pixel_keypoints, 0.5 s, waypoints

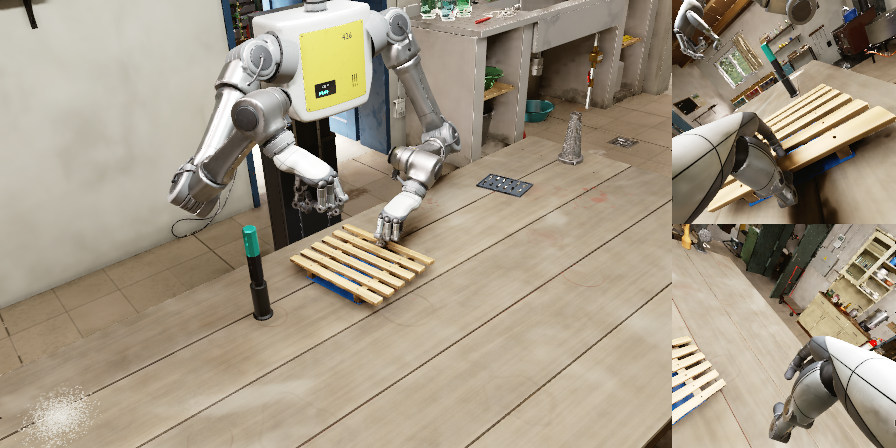R -32 -21 1192, 7 86 50, 89 17 -43, 23, tips 15 24 122, 17 78 123, 6 47 80, -11 43 71. L 135 56 1580, -13 93 35, 61 -20 77, 9, tips 17 -34 122, 19 -69 124, 7 -49 68, -11 -46 60. Base. Camera 876, -7 -86 -50

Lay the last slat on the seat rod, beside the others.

R478401500473480501493485499t500501499i500500500m500500500r500500500 L557464500551527498548530502t501487496i501513495m500500500r500500500 B500500500
